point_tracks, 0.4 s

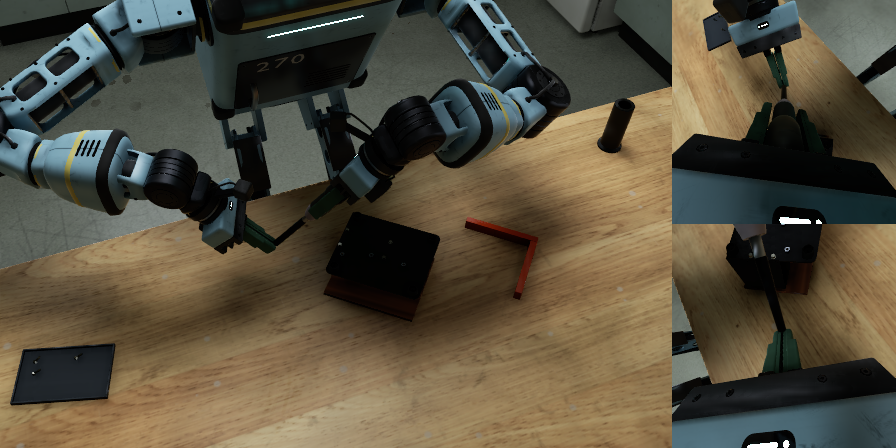R -117 33 1211, 65 49 58, 1 76 -65, 2. L -20 -31 1136, -64 50 58, 38 -45 81, 35. Camera 1022, -1 -64 -77
0: (213.3, 207.2, 1.142)
1: (266.5, 237.8, 1.218)
2: (265.8, 247.7, 1.204)
10: (372.7, 161.6, 1.067)
11: (328.9, 196.1, 1.159)
12: (315.4, 210.8, 1.114)

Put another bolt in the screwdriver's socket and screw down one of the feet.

0: (210.4, 205.2, 1.138)
1: (264.2, 232.7, 1.220)
2: (263.0, 249.4, 1.196)
10: (375.1, 158.9, 1.062)
11: (326.9, 198.4, 1.140)
12: (322.0, 203.8, 1.124)
